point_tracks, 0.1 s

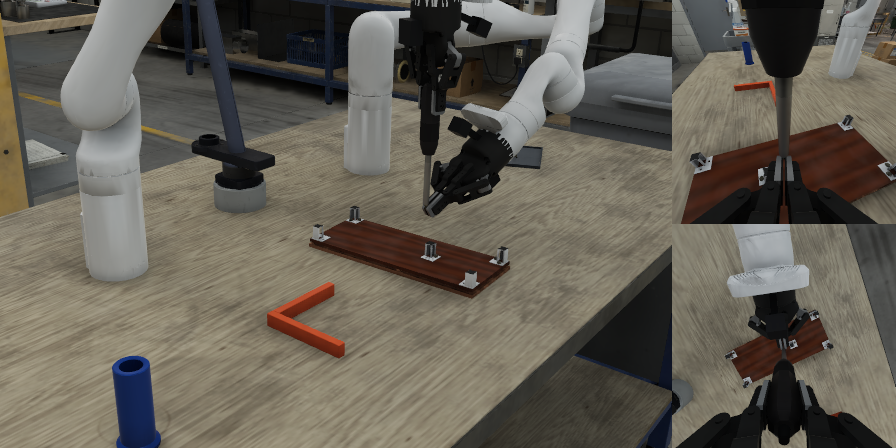R 147 -196 1251, 0 92 39, 46 34 -82, 28. L 165 -35 1333, -69 67 -25, -58 -31 75, 2. Camera 571, 1 -92 -38
0: (434.6, 15.0, 1.205)
1: (422.4, 91.7, 1.271)
2: (439.8, 98.4, 1.231)
10: (483.8, 153.5, 1.363)
11: (431.7, 199.4, 1.341)
12: (440.7, 203.4, 1.324)

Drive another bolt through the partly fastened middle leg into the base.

0: (435.0, 15.6, 1.206)
1: (428.3, 94.1, 1.261)
2: (434.5, 97.0, 1.243)
10: (483.8, 153.1, 1.363)
11: (432.0, 199.2, 1.340)
12: (440.3, 202.8, 1.325)
